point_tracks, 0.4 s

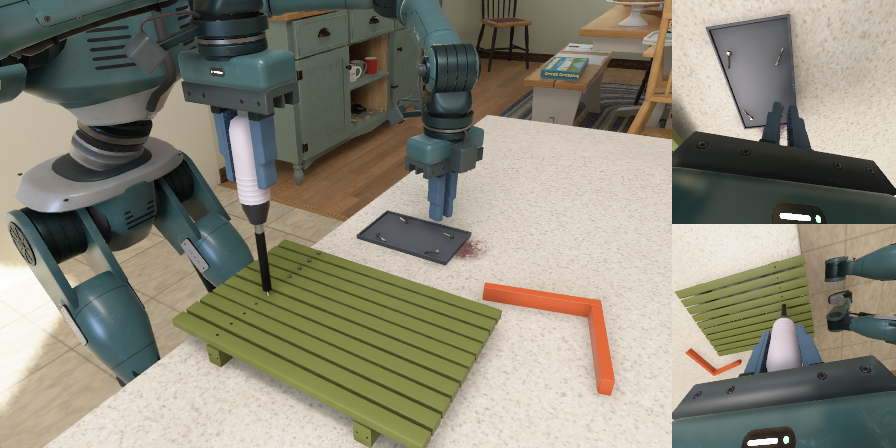R -89 -55 521, 5 88 48, -82 -24 52, 33. L 159 -21 753, 4 87 48, 82 -31 49, 10. Base. Camera 394, -4 -87 -48
0: (232.9, 51.0, 0.463)
1: (269.0, 175.4, 0.507)
2: (231.6, 166.1, 0.535)
10: (445.3, 132.6, 0.695)
11: (447.0, 206.1, 0.760)
12: (432.8, 211.9, 0.746)
base: (0.000, 0.000, 0.000)

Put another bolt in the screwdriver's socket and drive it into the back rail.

0: (234.4, 50.6, 0.465)
1: (258.4, 171.5, 0.518)
2: (244.4, 168.0, 0.528)
10: (445.3, 132.7, 0.695)
11: (447.1, 206.2, 0.760)
12: (432.9, 212.0, 0.746)
